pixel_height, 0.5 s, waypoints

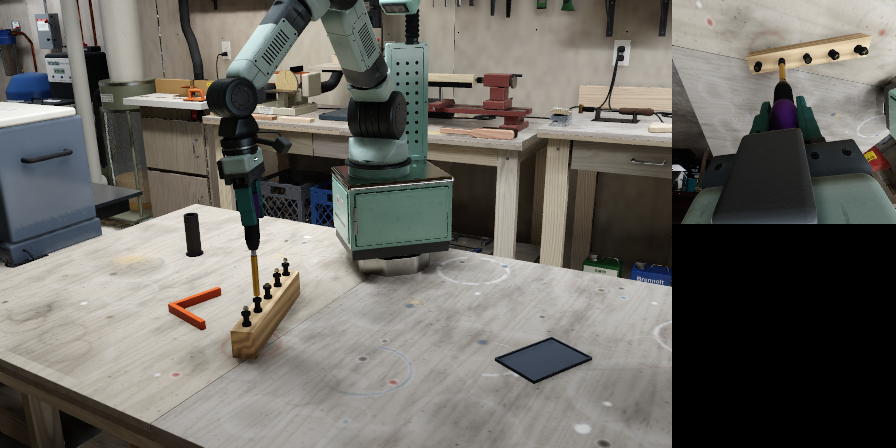R -171 371 1212, 10 99 -2, 19 0 98, 35. Camera 627, -1 31 95, 100 3 0

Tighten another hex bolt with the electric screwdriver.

R253215256500500500465
